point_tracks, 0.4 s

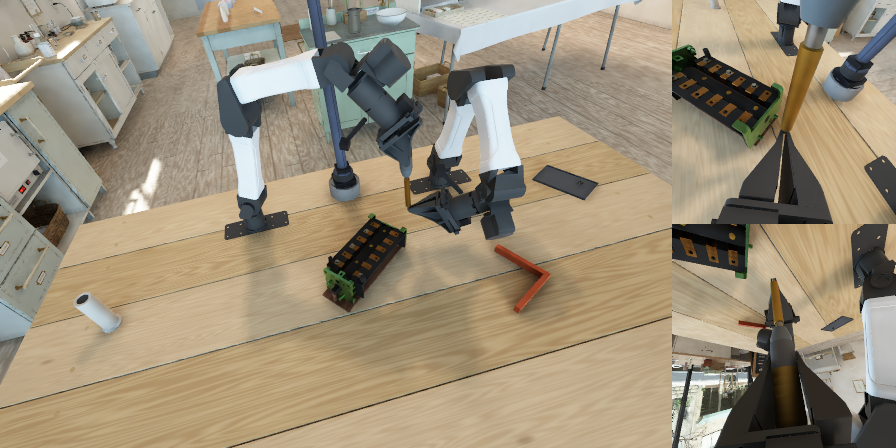R 156 -147 728, 74 56 36, 20 -70 68, 30. L 196 -40 827, -76 29 59, 27 -68 68, 4. Camera 682, -11 -70 -70
0: (366.6, 121.8, 0.685)
1: (403.7, 164.0, 0.711)
2: (404.8, 151.6, 0.745)
10: (457.3, 191.3, 0.756)
11: (411.9, 204.5, 0.835)
12: (410.9, 210.6, 0.819)

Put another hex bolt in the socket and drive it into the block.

0: (369.4, 121.4, 0.682)
1: (405.7, 163.8, 0.712)
2: (406.6, 152.5, 0.743)
10: (457.5, 191.9, 0.757)
11: (412.4, 205.7, 0.836)
12: (411.4, 211.3, 0.820)
